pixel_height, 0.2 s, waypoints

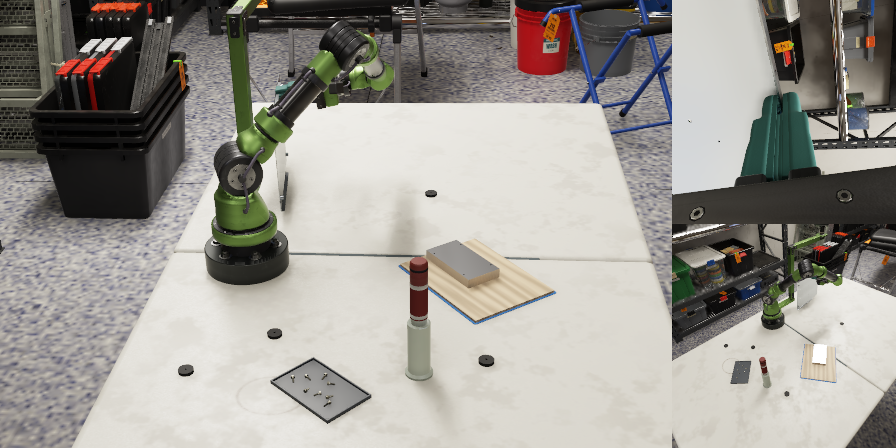R -154 779 2098, -99 17 3, -17 -99 0, 2. Camera 1019, -2 47 88, 100 4 0

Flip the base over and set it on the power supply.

R280089252500506515499
